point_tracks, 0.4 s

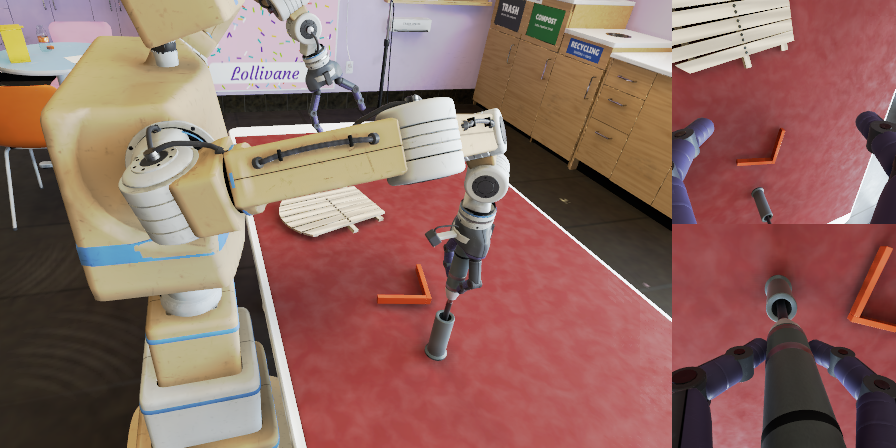R 231 108 853, -4 78 62, -26 -61 75, 25, tips 0 -18 145, 0 24 147. L 11 -274 1141, 36 71 61, 86 -51 9, 109, tips 0 63 146, 0 -62 147. Base. Camera 758, 6 -83 -56
0: (470.0, 231.1, 0.779)
1: (461.6, 288.1, 0.836)
2: (450.5, 271.4, 0.870)
3: (0.000, -0.018, 0.145)
4: (0.000, 0.024, 0.147)
10: (321.8, 73.3, 1.068)
11: (360.8, 103.9, 1.147)
12: (317.6, 128.4, 1.136)
13: (0.000, 0.063, 0.146)
14: (0.000, -0.062, 0.147)
base: (0.000, 0.000, 0.000)

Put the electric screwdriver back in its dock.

0: (463.4, 253.1, 0.806)
1: (454.0, 303.7, 0.869)
2: (447.0, 292.5, 0.892)
3: (0.000, 0.007, 0.132)
4: (0.000, -0.015, 0.128)
10: (321.7, 73.3, 1.068)
11: (360.7, 103.9, 1.147)
12: (317.6, 128.4, 1.135)
14: (0.000, -0.063, 0.147)
